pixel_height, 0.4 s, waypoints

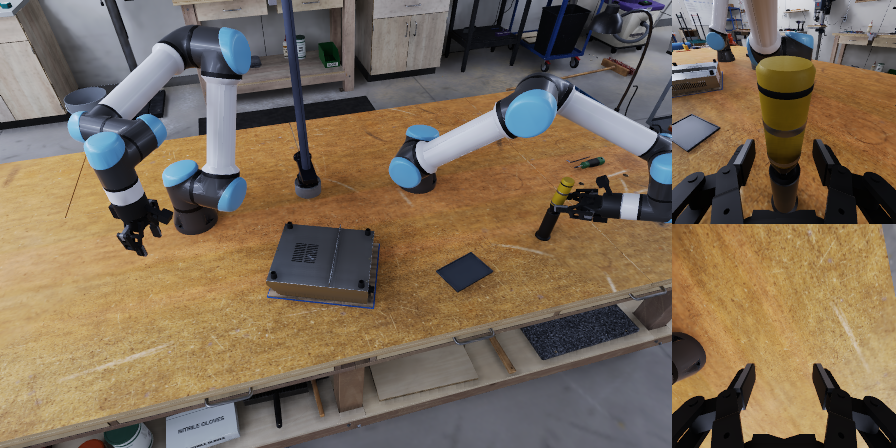R -492 748 736, 0 100 0, -22 0 -98, 62. L 689 844 974, -82 31 49, 52 0 86, 62. Camera 999, -1 69 73, 100 2 0

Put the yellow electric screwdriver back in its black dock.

L582201176500500500500
